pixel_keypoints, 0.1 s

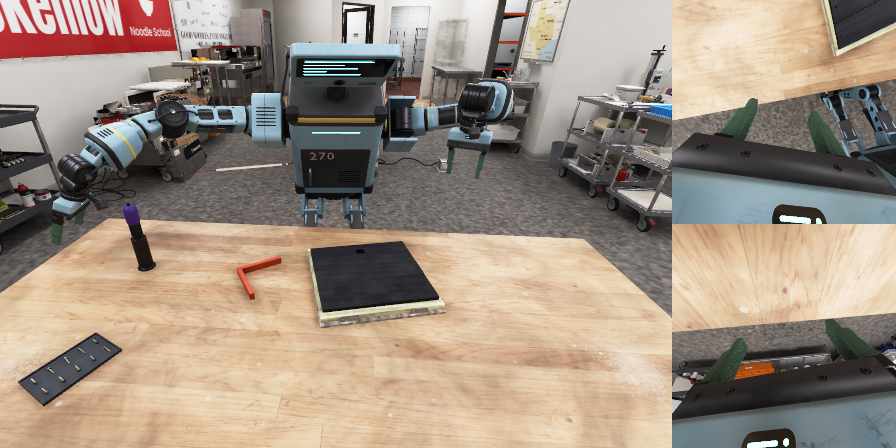R -816 18 1045, -43 82 38, 12 47 -88, 110. L 378 -155 1019, -1 88 47, -88 -23 42, 71. Base. Camera 594, 1 -88 -47

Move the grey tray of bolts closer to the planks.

R239457500245493500221523500 L633360500610417500641425500 B495470536
